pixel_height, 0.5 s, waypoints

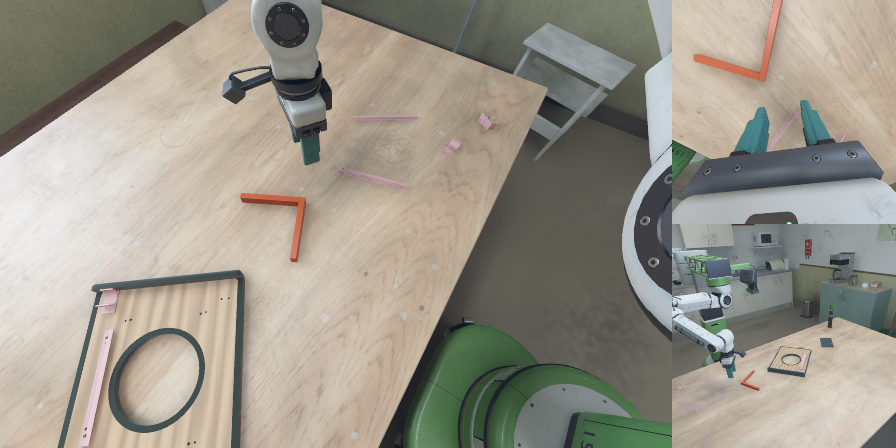R -54 411 362, 0 100 0, -39 0 92, 45. Base. Head -57 63. Camera 534, 0 89 45, 100 0 0

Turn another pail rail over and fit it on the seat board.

R362138118500575500500
